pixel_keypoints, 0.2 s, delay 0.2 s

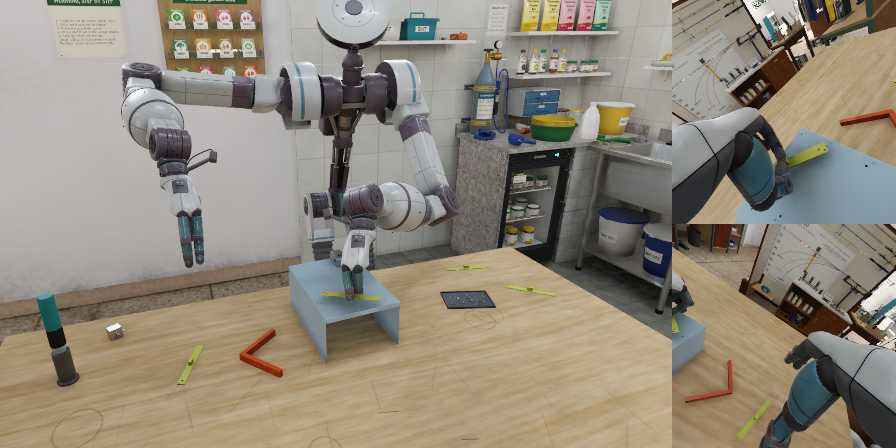R -340 52 1083, 1 93 37, 33 34 -88, 119, tips 21 -13 152, 30 130 154, 6 130 154. L 42 184 1152, 0 95 30, 8 -30 95, 0, tips 24 -46 133, 28 -69 135, 9 -56 78. Base. Camera 752, -1 -93 -37

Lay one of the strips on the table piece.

R351460500356515500360549500i500500500m500500500 L516543487516607486518612486t502493497i501507497m500501500 B500500500
